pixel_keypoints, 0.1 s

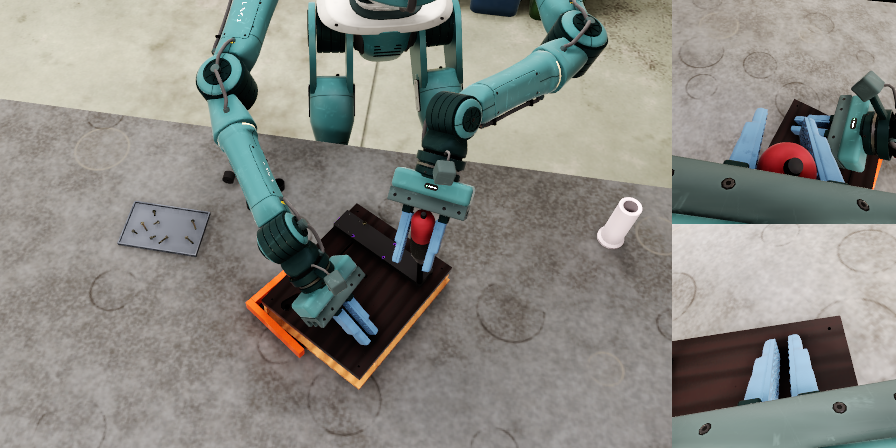R 47 172 1083, 61 73 32, -58 68 -44, 11. L 110 49 976, -25 96 15, -93 -28 24, 34. Base. Camera 1830, 0 -54 -84

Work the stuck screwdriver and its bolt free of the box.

R482584503533651504522673504 L596429503563544498583554505 B500500500
